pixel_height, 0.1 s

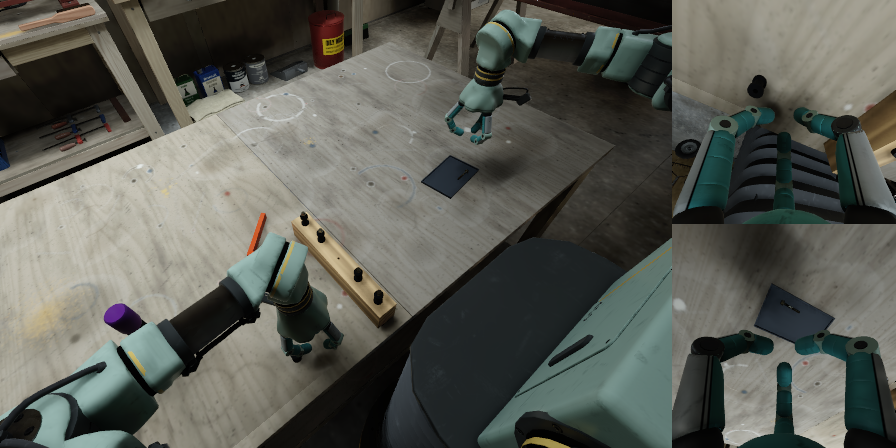R 318 533 697, 0 100 0, -73 0 -68, 28, tips 0 -21 133, 19 11 132, -19 11 132. L -65 610 208, 13 99 -8, -14 10 99, 27, tips 0 22 147, 18 -11 146, -19 -11 146. Base. Camera 661, -4 78 62, 100 5 0

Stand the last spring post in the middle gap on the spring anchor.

R468135127500500500501t500500500i500500500m500500500 L297349045506485514499i501500500m501501501 B500500500
